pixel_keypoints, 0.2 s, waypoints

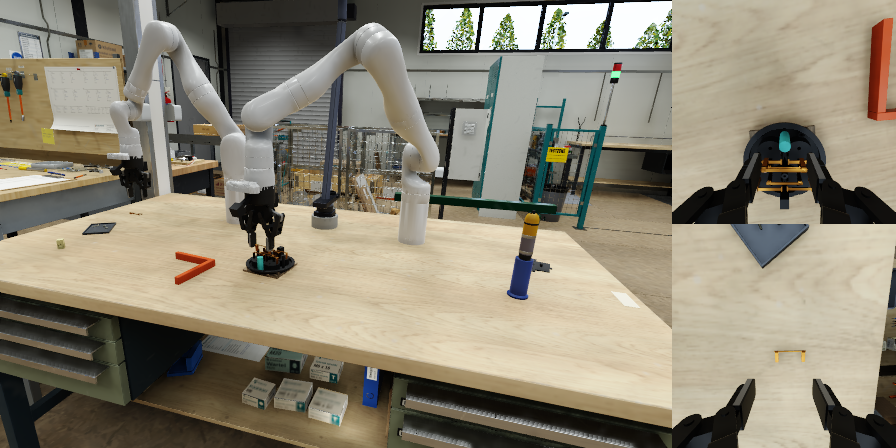R -786 -123 1442, -2 96 29, -95 -11 29, 60. L -194 43 943, -3 96 29, -88 -16 44, 48. Camera 410, 3 -96 -29

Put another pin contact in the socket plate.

R298416509310462509294459508 L423455500415520498433526502
